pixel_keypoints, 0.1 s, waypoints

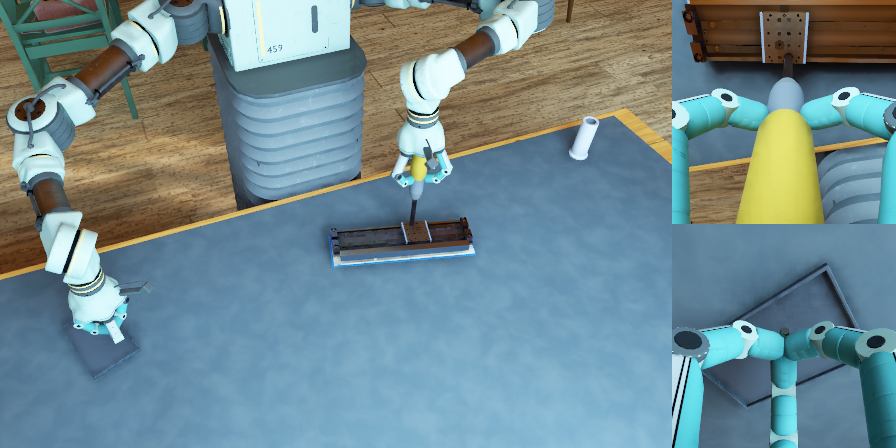R -427 205 1110, 0 68 73, -38 68 -63, 0, tips 0 -8 133, 6 4 133, -7 4 133. L 170 -94 1203, 5 69 72, -81 45 -38, 24, tips 0 21 131, 16 -10 132, -18 -10 131. Base. Camera 986, 0 -68 -73

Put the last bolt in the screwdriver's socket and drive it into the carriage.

R259603501282651502274666499t500504498i494496496m505497496 L584364504575438505585429500t500486490i483516483m517506488 B500500500
